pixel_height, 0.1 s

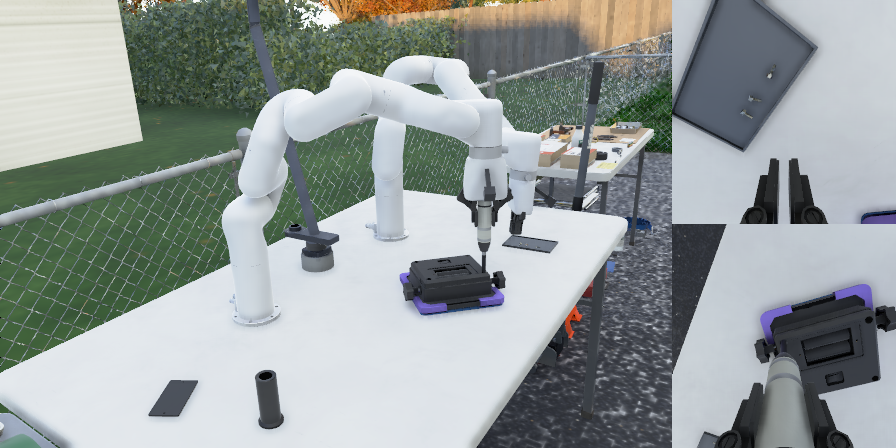R 337 451 1313, 0 100 -1, -99 0 13, 34. L 510 592 1609, -9 100 0, -1 0 -100, 8. Camera 677, -2 32 95, 100 7 0

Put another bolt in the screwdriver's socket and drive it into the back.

R483218219500500500466 L519225082500464500501
